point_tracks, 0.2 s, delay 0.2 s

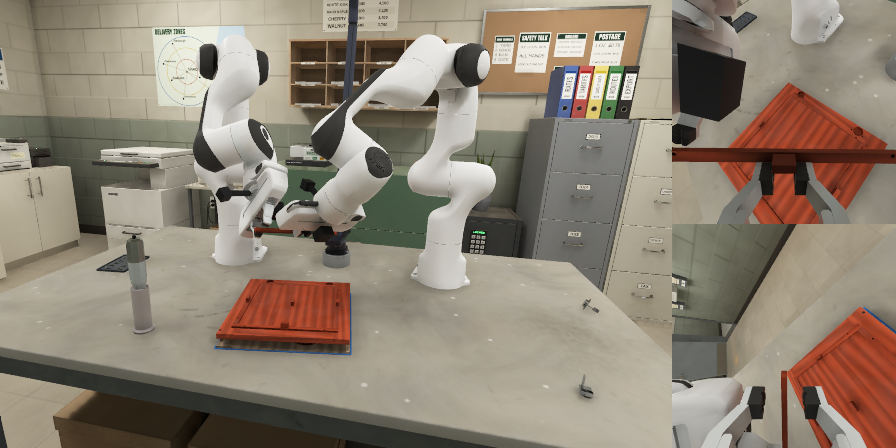R -170 6 892, 14 77 -62, -54 58 61, 32. L -78 20 940, -58 50 64, 75 4 66, 17. Camera 494, 3 -97 -25
0: (260.1, 188.2, 0.966)
1: (266.1, 219.0, 0.876)
2: (256.4, 232.1, 0.908)
10: (331.2, 204.6, 0.863)
11: (308.7, 231.2, 0.952)
12: (296.5, 230.9, 0.928)

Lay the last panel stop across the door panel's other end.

0: (257.9, 186.5, 0.966)
1: (262.6, 216.8, 0.875)
2: (253.0, 230.1, 0.907)
10: (331.0, 204.3, 0.863)
11: (305.9, 231.1, 0.946)
12: (299.3, 230.9, 0.933)
